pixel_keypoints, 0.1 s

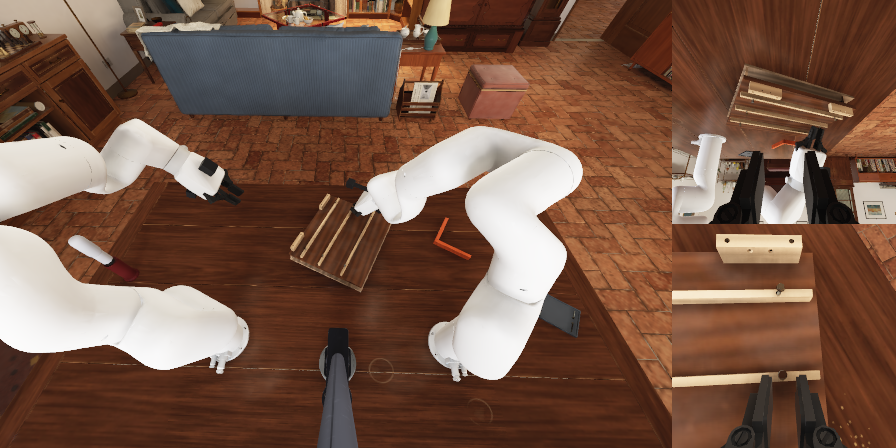R 82 -63 939, -45 23 86, 49 -75 45, 17. L -312 -90 744, 64 47 61, 3 -81 59, 30. Camera 799, 0 -59 -81

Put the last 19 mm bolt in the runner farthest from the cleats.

R542454483521477485526466486 L358419500
